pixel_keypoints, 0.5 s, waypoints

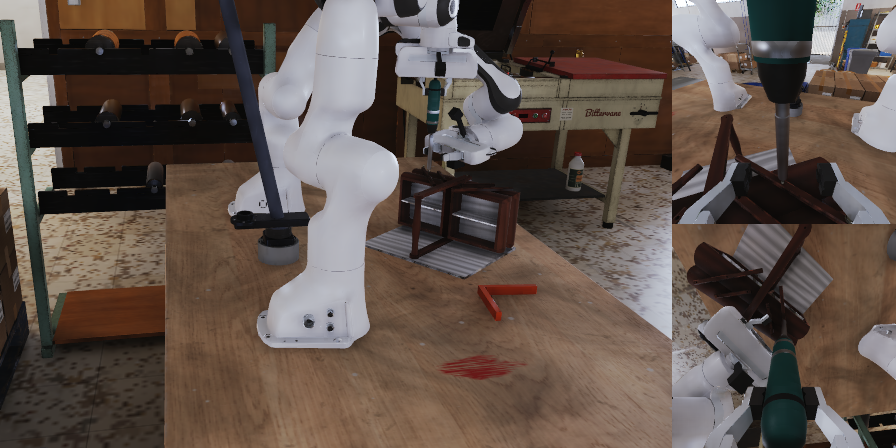R 248 -336 1772, -2 94 35, -100 -3 3, 31. L 264 -184 1842, -84 29 -46, -54 -31 79, 56. Camera 674, 3 -94 -34

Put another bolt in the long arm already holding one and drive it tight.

R600229501601302501593302500 L633378500
